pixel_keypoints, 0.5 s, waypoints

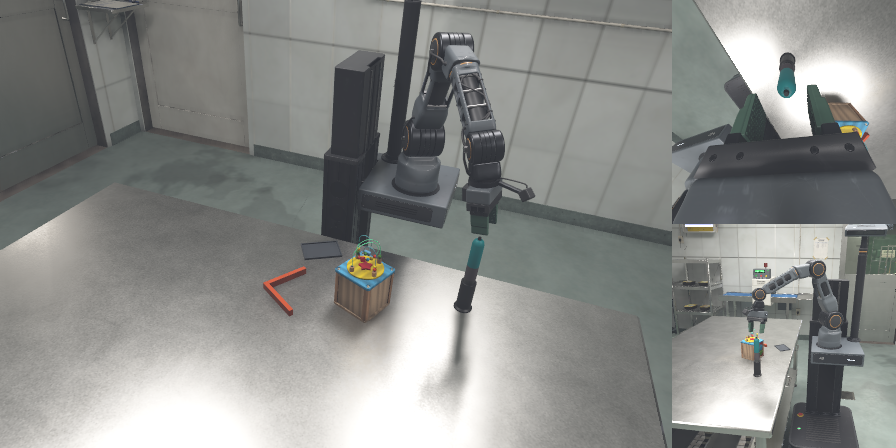R 351 -1 1155, 13 89 43, -55 43 -72, 52. Base. Camera 872, 5 -84 -54

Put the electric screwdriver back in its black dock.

done
